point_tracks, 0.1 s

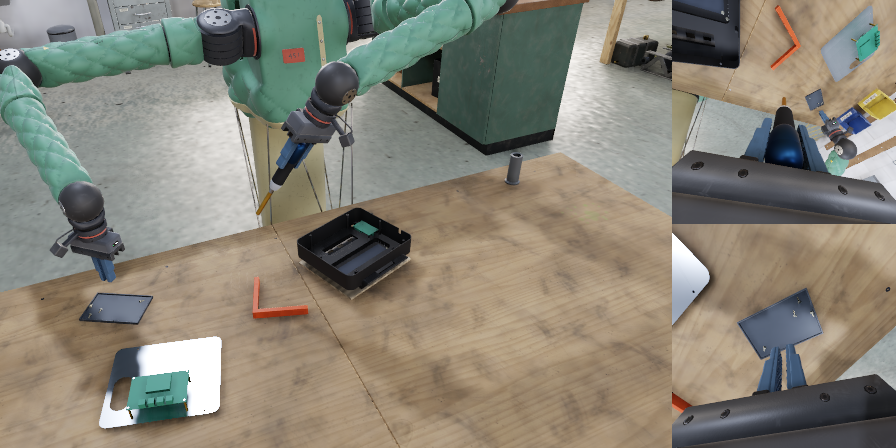R -544 122 1274, 2 82 57, -95 -17 27, 8. L -104 -137 1184, -51 69 51, -64 9 -76, 34. Camera 913, -2 -82 -57
0: (92.2, 233.6, 1.206)
1: (111.4, 275.5, 1.270)
2: (101.6, 273.2, 1.278)
10: (314.6, 117.8, 1.123)
11: (279.3, 161.0, 1.164)
12: (296.5, 160.8, 1.205)

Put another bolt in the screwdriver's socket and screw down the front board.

0: (90.7, 234.2, 1.204)
1: (110.9, 275.1, 1.272)
2: (99.1, 274.9, 1.274)
10: (314.7, 117.3, 1.123)
11: (284.9, 160.4, 1.176)
12: (291.3, 160.3, 1.192)
